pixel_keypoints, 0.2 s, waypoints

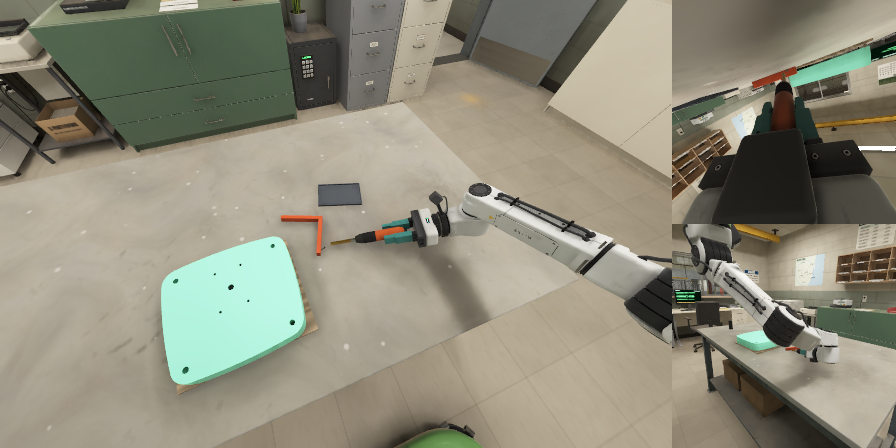R 145 27 644, -96 19 22, -1 74 -67, 30. Base. Head -20 56. Camera 1367, 0 -56 -83

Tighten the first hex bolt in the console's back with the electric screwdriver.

R593506492548511481549519511
